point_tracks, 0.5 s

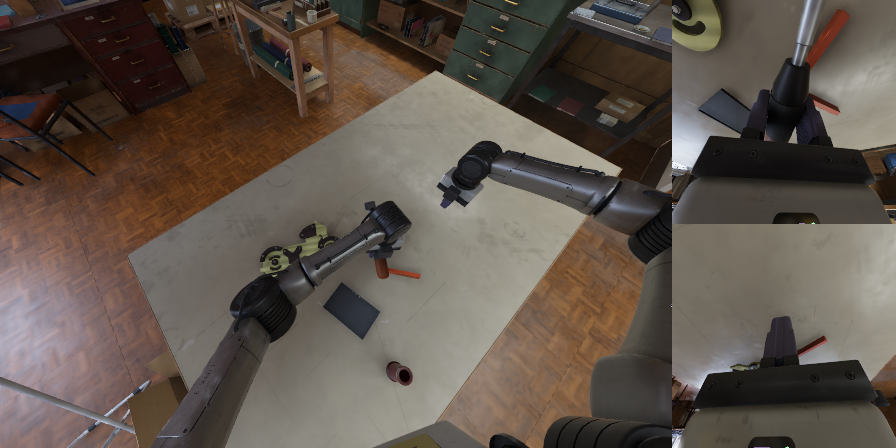R 341 -68 692, 0 47 88, 67 66 -34, 0. L 125 77 675, 0 47 88, 99 -10 5, 35. Base. Head -16 62. Camera 738, 0 -47 -88
0: (466.9, 174.9, 0.585)
1: (443.8, 198.6, 0.695)
2: (449.3, 202.6, 0.688)
10: (384.6, 230.9, 0.569)
11: (386.1, 247.8, 0.676)
12: (368.0, 249.7, 0.673)
base: (0.000, 0.000, 0.000)
head: (-0.275, 1.082)

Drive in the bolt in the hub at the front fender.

0: (463.5, 174.9, 0.588)
1: (440.6, 198.8, 0.697)
2: (445.8, 203.2, 0.689)
10: (367.4, 230.4, 0.562)
11: (374.0, 244.7, 0.668)
12: (367.8, 247.4, 0.669)
